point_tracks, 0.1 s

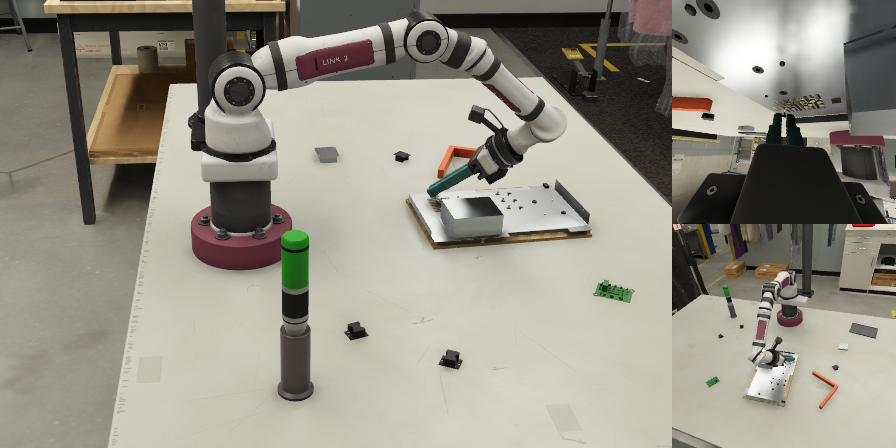R 185 -65 1639, -73 44 53, -36 42 -83, 6. Camera 1496, 2 -88 -47
0: (487.3, 157.2, 1.575)
1: (436.4, 185.3, 1.650)
2: (432.6, 190.7, 1.628)

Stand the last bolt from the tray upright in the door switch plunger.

0: (487.8, 159.2, 1.576)
1: (436.6, 187.5, 1.650)
2: (433.2, 192.3, 1.630)
